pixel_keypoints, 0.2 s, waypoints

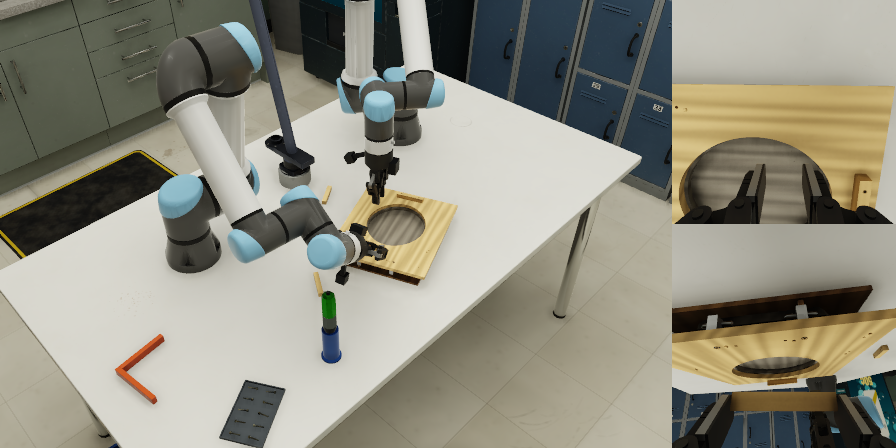R 75 48 1616, 35 -4 94, -88 -35 32, 77. L 117 -86 1776, 3 76 64, 39 -60 69, 30. Camera 1202, -3 -76 -65

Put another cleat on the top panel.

R522536508552537508521523506 L540400499544447498535461500
